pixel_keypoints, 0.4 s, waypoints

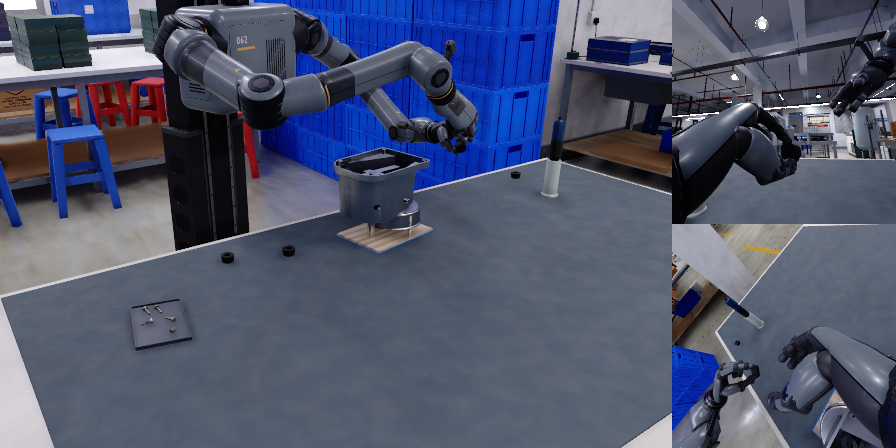R 280 -252 1482, -6 11 99, 81 59 -1, 49, tips 17 14 124, 27 79 125, 6 79 125, -13 40 66. L 334 -211 1656, 17 72 -68, -63 61 49, 11, tips 17 -28 123, 25 -65 124, 6 -45 63, -14 -43 56. Base. Camera 613, 0 -92 -39

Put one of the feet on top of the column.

R628327514603332512626357514t500500500i500500500m500501500r500500499 L604349493616377477621368482t503488497i499511497m500500500r500500500 B500500500
